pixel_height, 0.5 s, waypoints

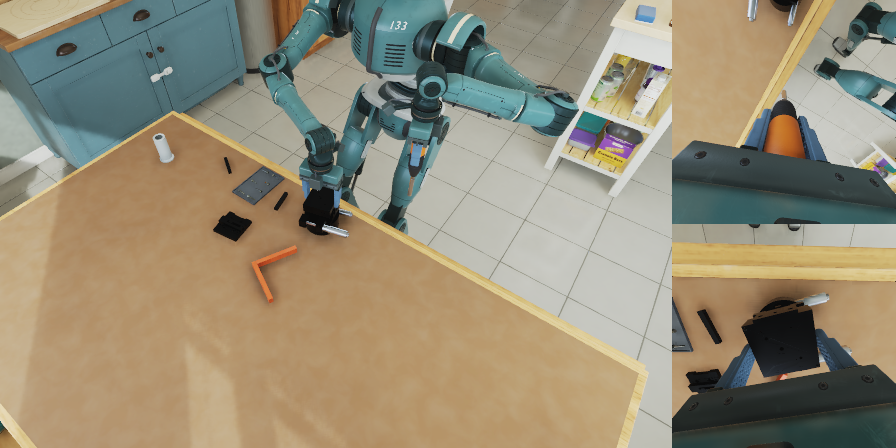R -38 914 849, 0 100 -1, 93 0 -38, 82. L 204 725 819, 0 100 0, 32 0 95, 35. Base. Camera 1019, 0 77 64, 100 0 0

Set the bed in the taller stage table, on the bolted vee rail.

R321199095500500500490 L416154296500500500490 B500500500
